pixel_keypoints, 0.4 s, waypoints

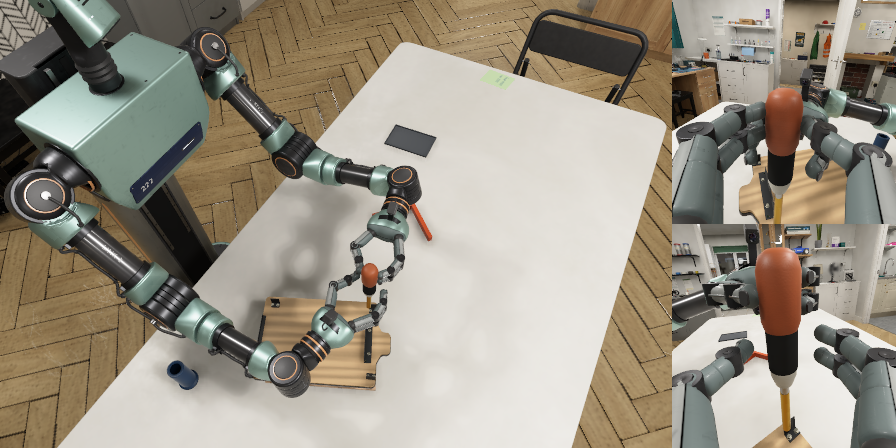R 67 134 931, 66 -65 38, 75 53 -39, 55, tips 0 -37 146, 12 35 147, -12 36 147. L 71 96 900, -37 78 -50, -93 -29 23, 27, tips 0 22 144, 12 -22 146, -12 -22 146. Base. Camera 1088, -5 -56 -83

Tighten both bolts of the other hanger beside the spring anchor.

R493658502516578503546613501t500500500i500500500m500500500 L552501501526567499541574503t500468484i500526489m500526489 B500500500
